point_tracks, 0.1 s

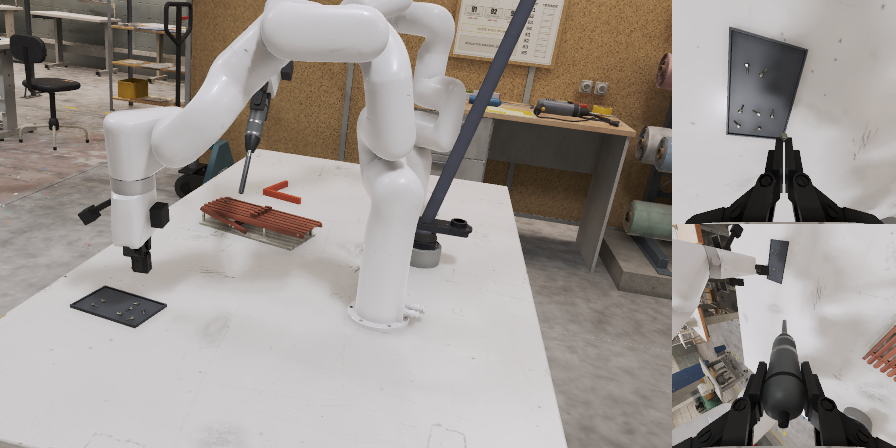R -168 -262 1350, -14 93 -35, 1 35 94, 35. L -365 67 1145, -6 88 47, 15 -45 88, 2. Camera 593, 10 -93 -35
0: (268.7, 59.0, 1.392)
1: (257.2, 97.5, 1.325)
2: (260.5, 110.8, 1.376)
10: (134.2, 201.1, 1.089)
11: (142.9, 255.7, 1.154)
12: (137.8, 261.6, 1.135)

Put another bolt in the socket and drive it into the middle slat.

0: (268.8, 58.6, 1.392)
1: (257.8, 98.8, 1.331)
2: (260.1, 108.5, 1.369)
10: (142.1, 198.3, 1.091)
11: (150.9, 251.9, 1.159)
12: (144.9, 257.2, 1.142)
